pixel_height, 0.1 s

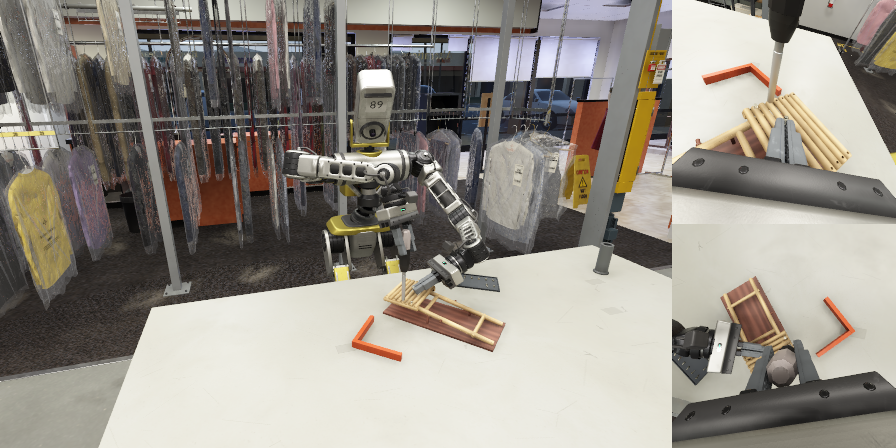R 185 404 920, 25 92 -30, -78 0 -63, 27. L 230 552 965, -85 47 -21, -24 1 97, 2. Base. Camera 630, -1 34 94, 100 2 0

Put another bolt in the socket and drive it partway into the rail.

R406249222500500500473 L416290072500500500501 B500500500
